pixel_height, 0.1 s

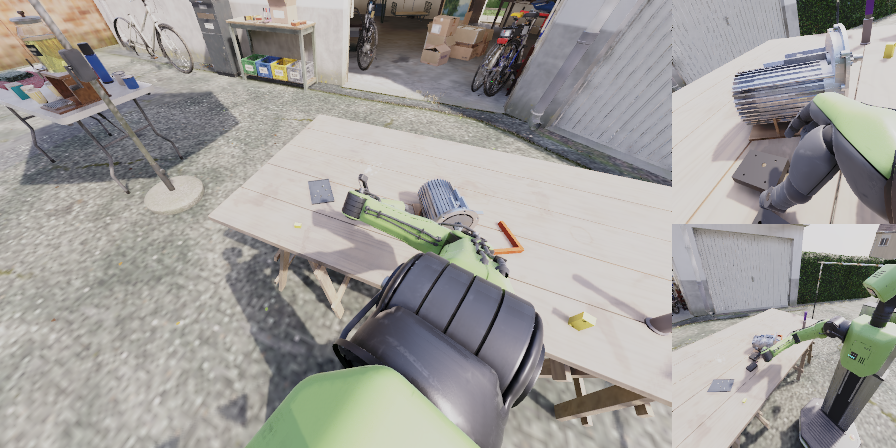R 196 568 555, 19 71 67, 97 -2 -25, 51, tips 15 2 124, 15 92 125, 6 44 74, -10 40 66. Base. Head -48 50. Camera 655, 0 77 64, 100 0 0

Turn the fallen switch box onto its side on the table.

R390208080500500500499t500500500i500500500m500500501r500500500 B500500500 E500500
